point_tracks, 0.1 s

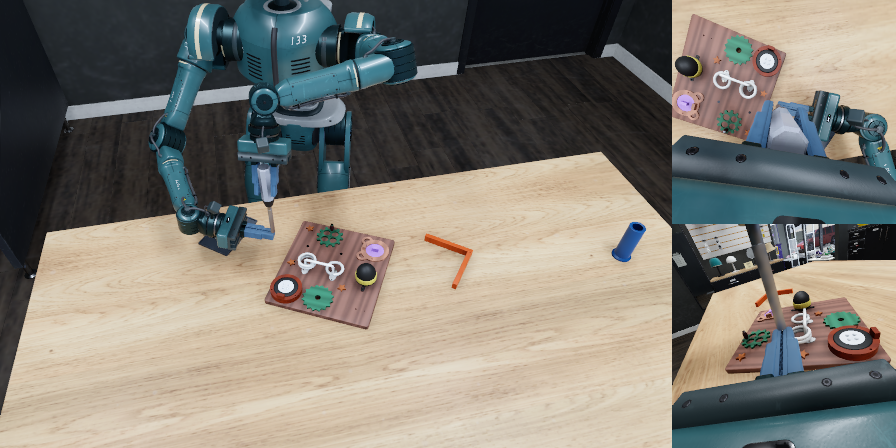R -168 25 1303, 98 17 -4, -15 71 -69, 1. L -162 -78 1182, -4 90 43, -99 -10 12, 28. Base. Camera 1044, -1 -70 -72
0: (222.5, 224.7, 1.307)
1: (269.7, 230.0, 1.310)
2: (267.6, 236.0, 1.295)
10: (263.5, 138.1, 1.130)
11: (254.5, 187.9, 1.185)
12: (274.7, 189.8, 1.179)
base: (0.000, 0.000, 0.000)

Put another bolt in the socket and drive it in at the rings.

0: (222.5, 224.8, 1.308)
1: (270.0, 229.0, 1.312)
2: (267.3, 237.0, 1.293)
10: (263.6, 138.2, 1.130)
11: (260.3, 188.4, 1.183)
12: (268.9, 189.2, 1.181)
